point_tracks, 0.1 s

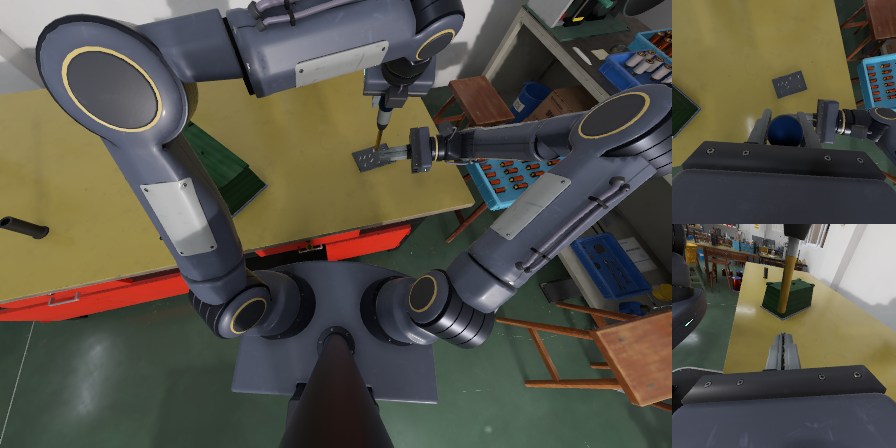R 134 -194 633, -97 6 24, -3 -99 13, 2. L 107 -259 476, 3 -9 100, 100 4 -3, 36. Base. Camera 1470, 0 -39 -92
0: (428.2, 148.3, 0.605)
1: (382.9, 157.7, 0.631)
2: (382.5, 150.4, 0.634)
10: (400.1, 66.5, 0.357)
11: (398.7, 100.9, 0.476)
12: (372.3, 100.2, 0.477)
base: (0.000, 0.000, 0.000)

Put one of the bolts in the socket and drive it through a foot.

0: (424.6, 151.6, 0.604)
1: (379.2, 157.9, 0.620)
2: (378.9, 151.9, 0.627)
10: (400.2, 66.1, 0.356)
11: (390.3, 100.4, 0.475)
12: (380.7, 100.2, 0.476)
